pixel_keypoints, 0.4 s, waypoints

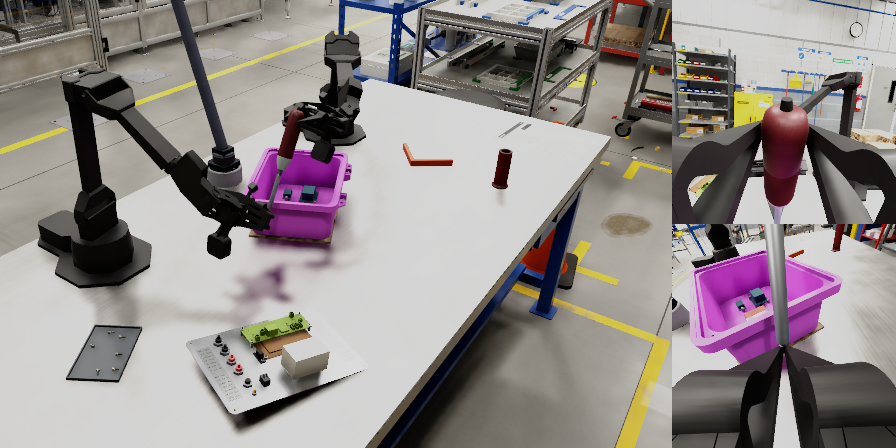R -161 -24 1448, 45 10 89, 81 37 -45, 2. L -92 -225 1410, -62 23 -75, -77 -37 52, 35. Camera 852, 3 -86 -52

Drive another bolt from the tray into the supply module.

R398471499426480498430484500 L491338500451342498466350501
